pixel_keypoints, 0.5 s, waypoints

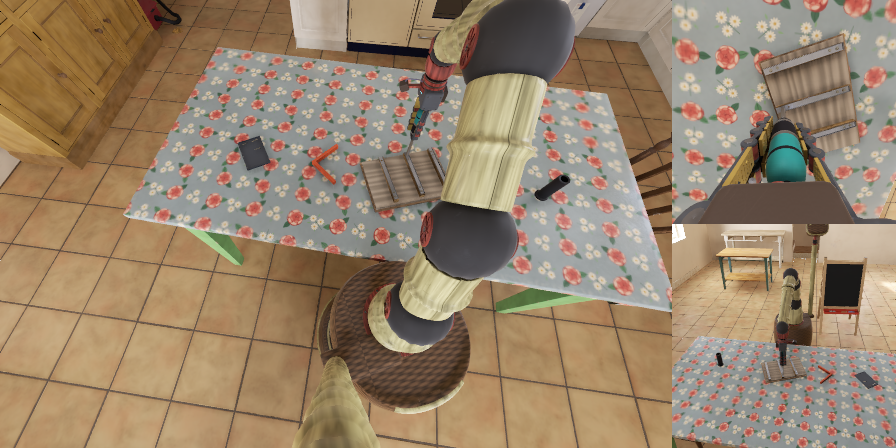R 274 -324 900, -1 41 91, -4 91 -41, 34. Base. Camera 1623, 0 -40 -92

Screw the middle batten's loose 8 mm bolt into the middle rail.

R589314499578355491579362507 B500500500
